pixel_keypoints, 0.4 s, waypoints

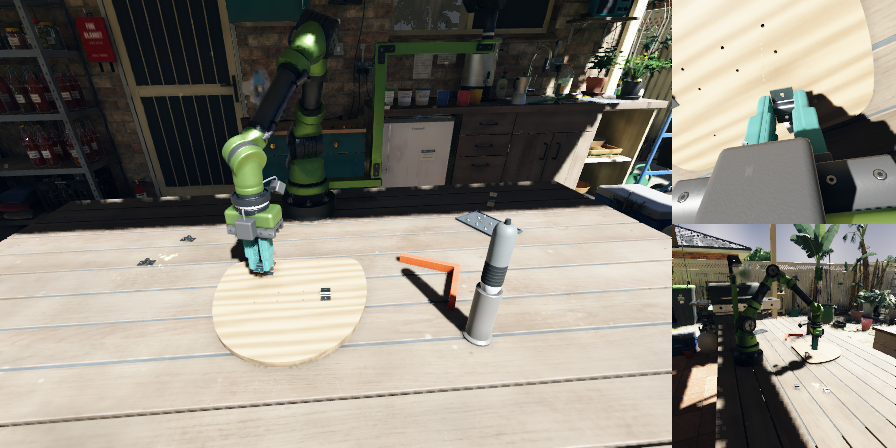R -153 77 631, 2 88 47, -98 -9 20, 20. Camera 422, -2 -88 -47

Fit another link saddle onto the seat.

R432504442448584453430585439
